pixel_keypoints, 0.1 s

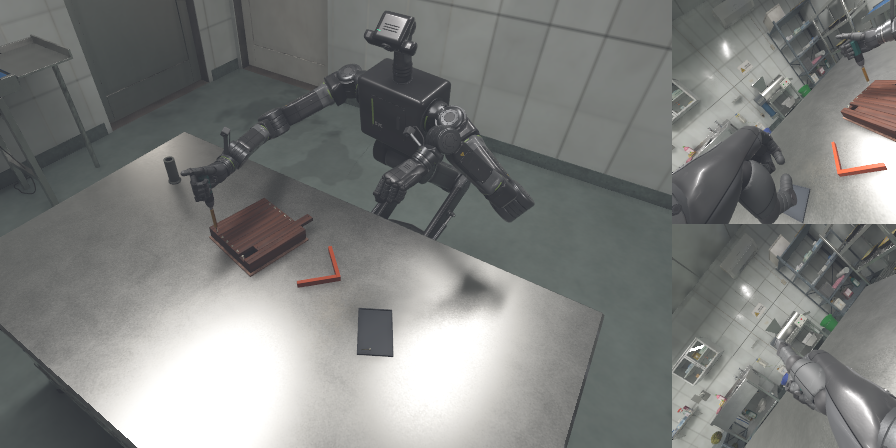R -365 -86 1267, 28 64 -72, -96 18 -21, 0, tips 65 95 80, 22 42 69, 5 41 69, -12 39 69, -29 46 72. L 134 -54 1214, -26 81 52, 79 -13 60, 6, tips 18 -32 107, 18 -62 108, 6 -43 74, -10 -40 66, -21 -39 60. Base. Camera 1059, 1 -73 -68

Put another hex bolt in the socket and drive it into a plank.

R366416503372450502365452502t500500500i500501496m500501496r500500497l500500499 L564410500553468502544469498t500500500i500500500m500500501r500500500l501500500 B500500500
